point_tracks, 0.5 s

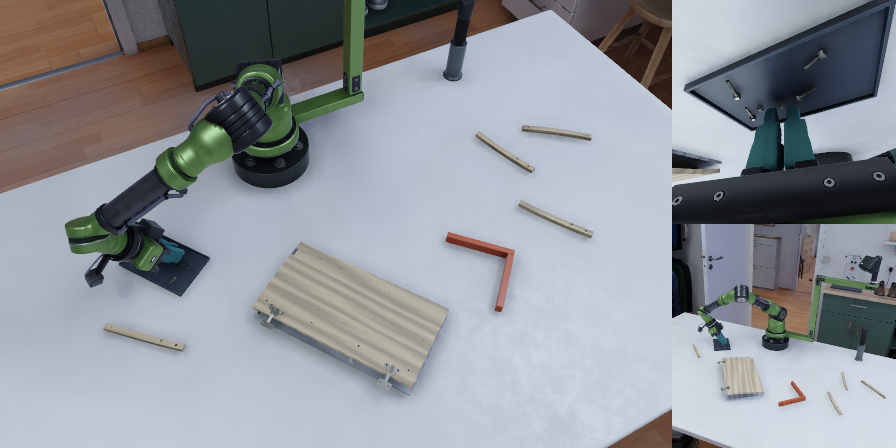R -312 55 1123, 35 18 92, -75 -54 39, 9. Camera 967, 0 -59 -81
0: (129.6, 242.4, 1.013)
1: (176.8, 255.9, 1.117)
2: (167.2, 247.5, 1.129)

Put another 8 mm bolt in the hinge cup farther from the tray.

0: (130.9, 244.7, 1.019)
1: (176.2, 256.7, 1.125)
2: (169.5, 250.9, 1.133)
